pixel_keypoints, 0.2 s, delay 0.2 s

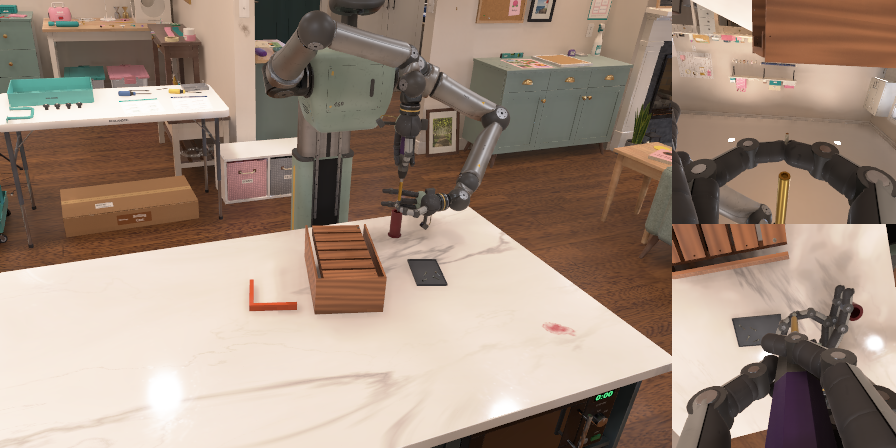R 208 -190 1769, -5 91 42, -6 -42 91, 23, tips 0 -11 144, 23 -8 141, 0 30 146, -23 -8 141. L 195 -50 1855, -92 14 -38, 40 44 -81, 0, tips 0 9 129, 23 -88 140, 0 -5 131, -23 -88 139. Base. Camera 1729, 5 -89 -46

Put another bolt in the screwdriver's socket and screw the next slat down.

R571347499567407503567403496t500525486i500499500m500464486r500500500 L593461496t500496497i500500500m500503499r500500500 B500500500
